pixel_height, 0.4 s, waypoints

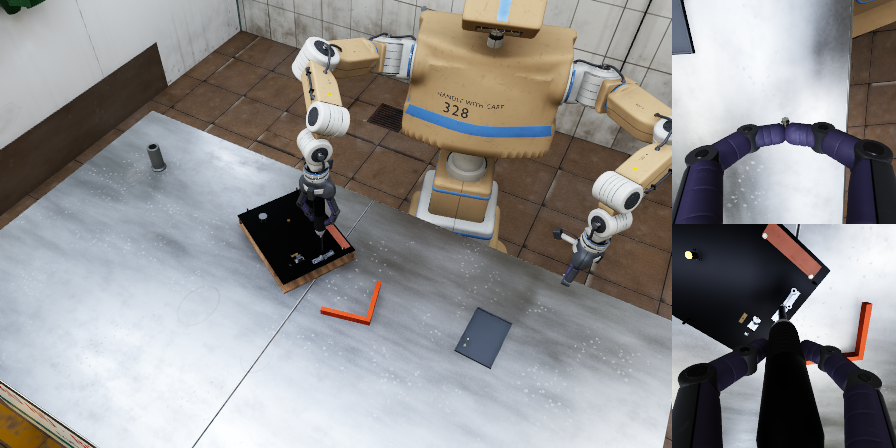R -45 1075 963, 2 100 -3, 92 -3 -39, 22, tips 0 -19 145, 0 19 146. L 573 1157 837, -9 99 6, 54 0 84, 0, tips 0 8 130, 0 -5 131. Base. Camera 1270, 0 75 66, 100 0 0

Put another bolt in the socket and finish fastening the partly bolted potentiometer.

R319218197500500500485t500529486i500459475 L552273113507485512501t500496497i500508495 B500500500
